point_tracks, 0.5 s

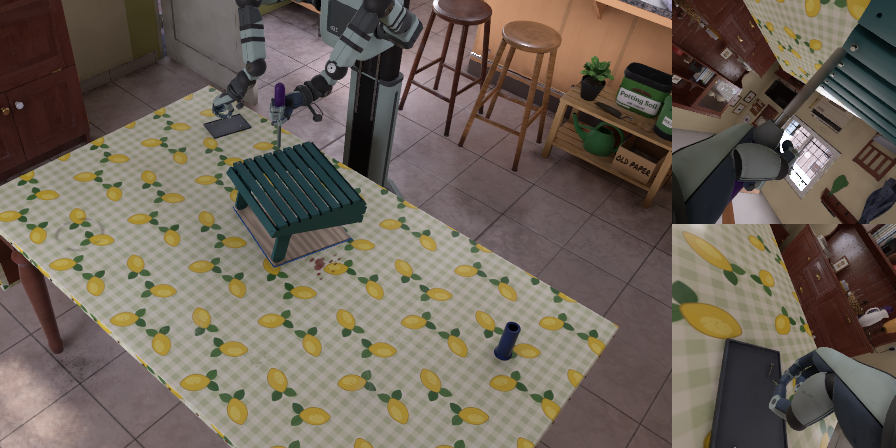R -406 -384 2428, -1 67 74, -98 -15 13, 0, tips 15 35 90, 16 45 91, 6 37 53, -8 36 47. L -174 -297 1946, -20 73 -66, 98 13 -14, 0, tips 30 -53 87, 17 -30 59, 5 -29 58, -8 -27 54. Base. Camera 1449, 7 -72 -69
0: (219.0, 89.8, 2.340)
1: (225.6, 117.4, 2.427)
2: (220.3, 116.6, 2.430)
3: (0.015, 0.035, 0.090)
4: (0.016, 0.045, 0.091)
5: (0.006, 0.037, 0.053)
6: (-0.008, 0.036, 0.047)
10: (285.1, 95.9, 2.025)
11: (278.4, 121.3, 1.945)
12: (271.7, 120.5, 1.948)
13: (0.030, -0.053, 0.087)
14: (0.017, -0.030, 0.059)
15: (0.005, -0.029, 0.058)
16: (-0.008, -0.027, 0.054)
base: (0.000, 0.000, 0.000)

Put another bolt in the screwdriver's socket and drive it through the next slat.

0: (220.5, 89.0, 2.350)
1: (226.3, 117.2, 2.434)
2: (221.8, 115.5, 2.441)
3: (0.018, 0.050, 0.080)
4: (0.019, 0.030, 0.080)
5: (0.006, 0.038, 0.053)
10: (285.2, 95.6, 2.025)
11: (278.4, 121.0, 1.945)
12: (271.8, 120.3, 1.947)
13: (0.029, -0.054, 0.086)
14: (0.018, -0.038, 0.047)
15: (0.004, -0.038, 0.050)
16: (-0.008, -0.035, 0.043)
